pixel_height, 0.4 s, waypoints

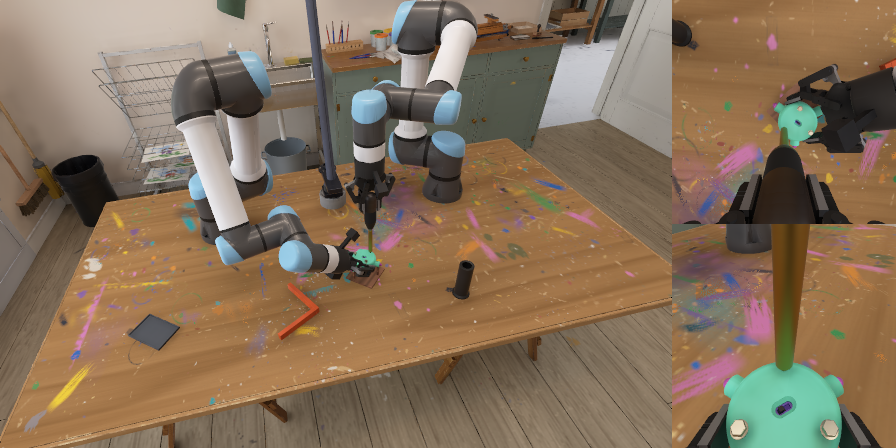R 30 800 801, 61 61 51, 65 0 -76, 70. L 57 602 821, 1 100 3, -96 2 -27, 34. Camera 853, -4 63 78, 100 6 0

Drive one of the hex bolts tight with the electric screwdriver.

R360261052500500500490 L369204246498500500467
